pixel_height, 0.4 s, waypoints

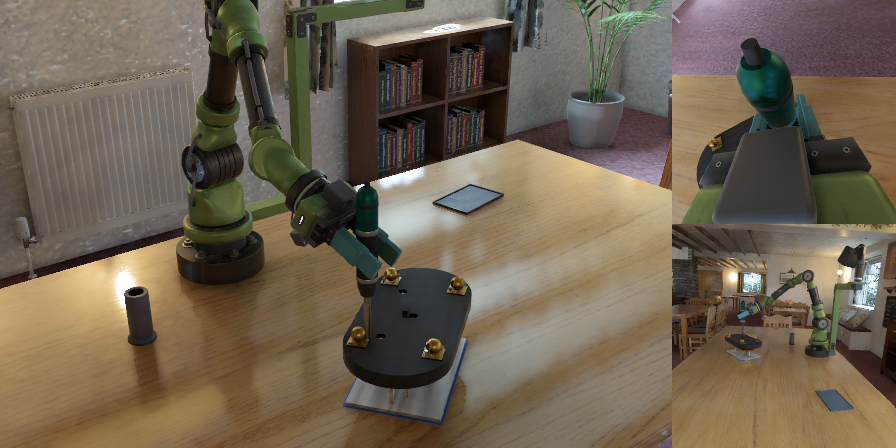R 50 483 939, 69 46 -57, -64 0 -77, 35. Camera 718, -1 42 91, 100 2 0

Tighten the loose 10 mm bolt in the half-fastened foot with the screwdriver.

R380261232500500500465
